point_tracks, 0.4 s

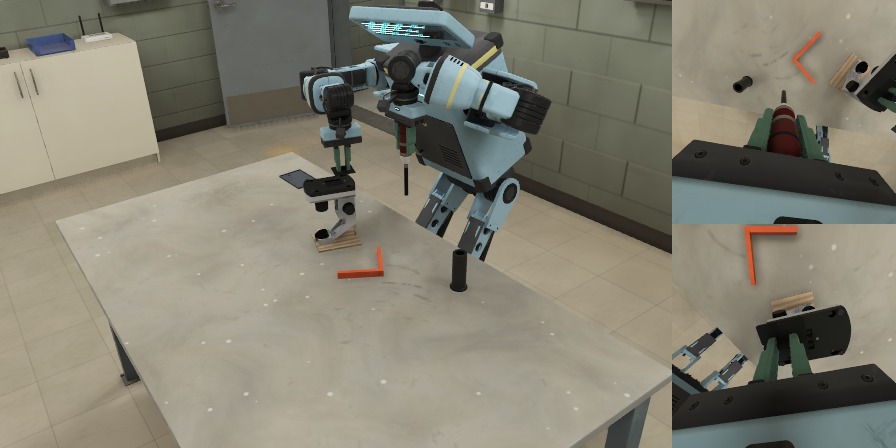R 21 -170 1814, 6 88 48, -97 17 -17, 17. L 180 -201 1600, 6 87 48, -54 -37 75, 31. Base. Camera 983, -6 -88 -48
0: (339.5, 126.3, 1.757)
1: (348.0, 164.2, 1.817)
2: (335.9, 166.1, 1.810)
10: (404.0, 100.6, 1.543)
11: (398.4, 142.8, 1.620)
12: (410.8, 148.3, 1.581)
base: (0.000, 0.000, 0.000)

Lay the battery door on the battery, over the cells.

0: (339.6, 126.2, 1.757)
1: (347.3, 164.3, 1.817)
2: (336.9, 165.9, 1.811)
10: (404.1, 100.3, 1.542)
11: (399.7, 143.0, 1.615)
12: (409.7, 147.4, 1.584)
base: (0.002, -0.026, 0.000)
